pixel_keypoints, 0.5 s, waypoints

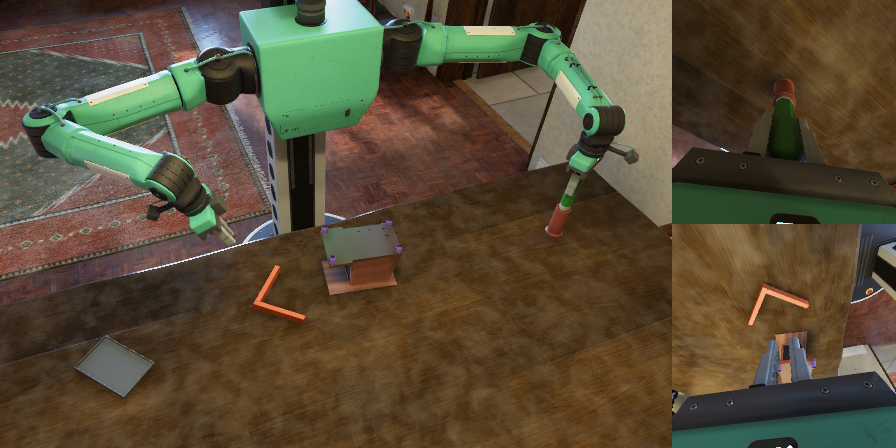R -238 28 1196, 39 56 73, -27 -69 67, 14. L 625 -96 1426, -3 70 71, -69 50 -53, 29. Camera 1096, 2 -71 -71

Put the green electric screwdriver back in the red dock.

R361470500393526500391510500 L752389500729454495742434505
